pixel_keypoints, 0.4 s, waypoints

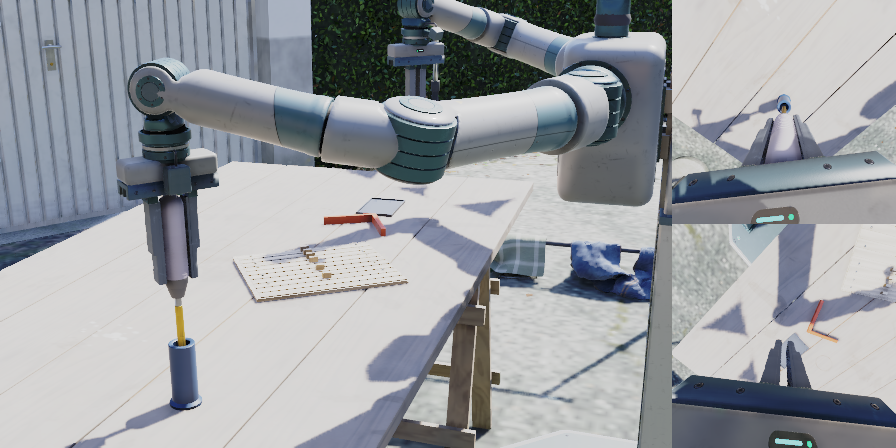R 193 -269 2072, 2 96 30, -94 12 -32, 10. L -225 67 1200, 2 96 30, 86 -17 49, 35. Base. Camera 618, -2 -96 -29

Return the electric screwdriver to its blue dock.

R578259500585333501571334499 L337507515349624508337629522 B500500500
